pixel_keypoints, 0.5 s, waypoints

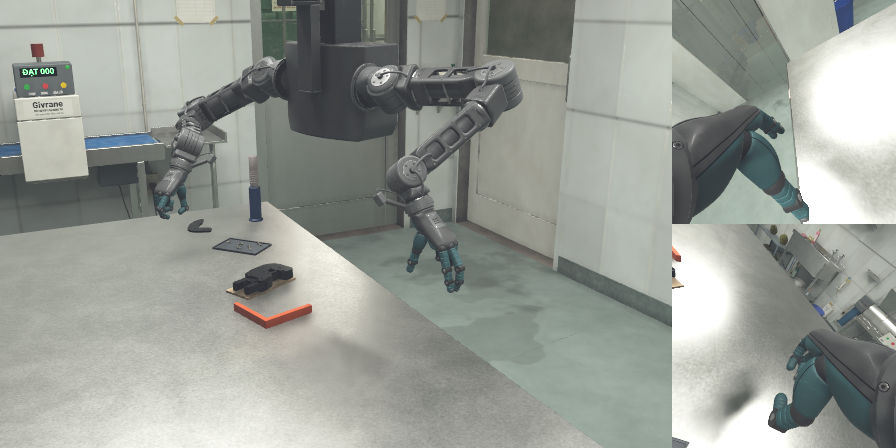R -463 -17 2031, 1 95 31, -51 27 -82, 23, tips 17 20 107, 17 73 108, 7 44 74, -10 40 66. L 202 112 1507, -4 93 36, -68 -29 67, 96, tips 15 12 123, 23 -105 124, 6 -107 125, -10 -41 66. Base. Camera 700, -1 -95 -30

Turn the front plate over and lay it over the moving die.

R335429499t500500500i500499500m500500499r500500500 L598498500573563499615591499t500500500i500500500m500501500r500500500 B463513427
